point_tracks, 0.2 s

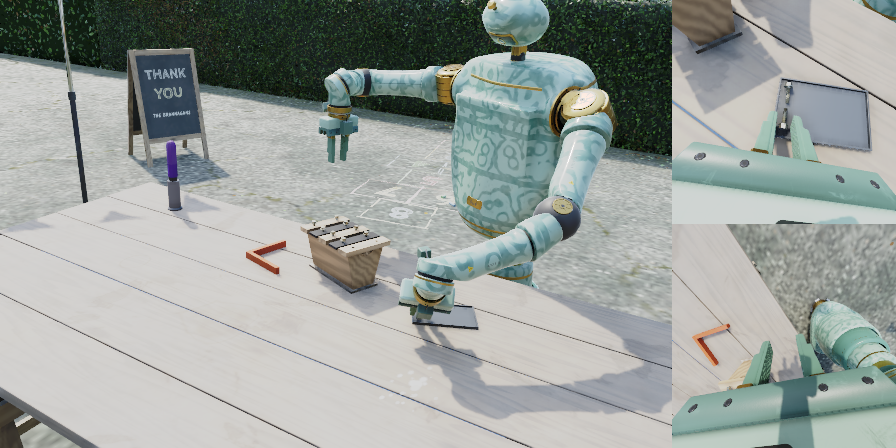R 4 -195 1699, -4 92 38, 78 -21 59, 34. L 190 197 1308, -1 46 89, 98 16 -7, 21. Base. Camera 692, 4 -93 -38
0: (338.2, 115.7, 1.653)
1: (329.2, 157.7, 1.683)
2: (343.3, 155.2, 1.715)
10: (427.3, 291.2, 1.201)
11: (428.0, 311.6, 1.307)
12: (410.2, 308.5, 1.309)
base: (0.000, 0.000, 0.000)

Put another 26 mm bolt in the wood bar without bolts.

0: (338.1, 115.7, 1.654)
1: (329.1, 157.7, 1.683)
2: (343.3, 155.2, 1.715)
10: (427.2, 293.4, 1.204)
11: (428.0, 313.6, 1.309)
12: (410.1, 310.5, 1.312)
